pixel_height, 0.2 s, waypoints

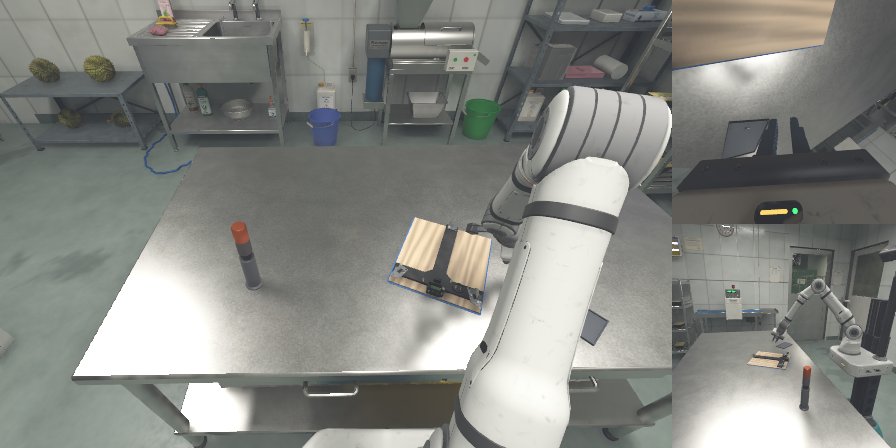R 485 632 558, 59 78 22, 26 -44 86, 17. Base. Head 0 43. Camera 731, 0 69 73, 100 0 0

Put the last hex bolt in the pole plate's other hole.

R528258097492485493500 B500500500
